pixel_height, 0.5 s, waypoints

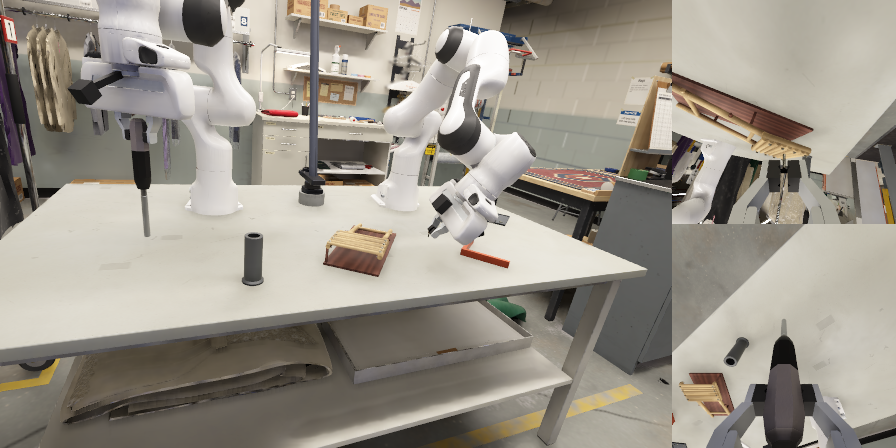R -329 98 640, 0 100 0, -96 0 29, 27. L 275 294 848, -55 83 11, 11 21 -97, 6. Camera 406, 3 33 94, 100 -10 0

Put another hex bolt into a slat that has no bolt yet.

R139133309500500500473 L395224123480540507498
